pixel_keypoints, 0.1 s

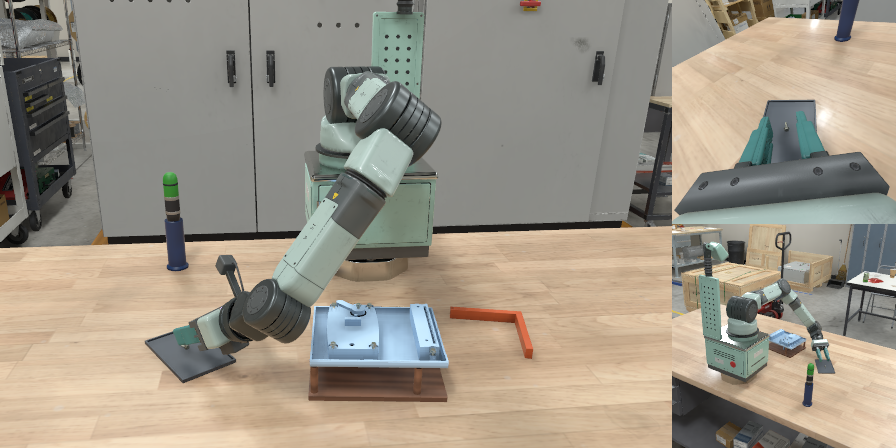R -239 177 1018, -69 24 68, 62 -27 73, 35. Camera 573, 1 -94 -35

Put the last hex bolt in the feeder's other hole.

R397645503345667506367650499
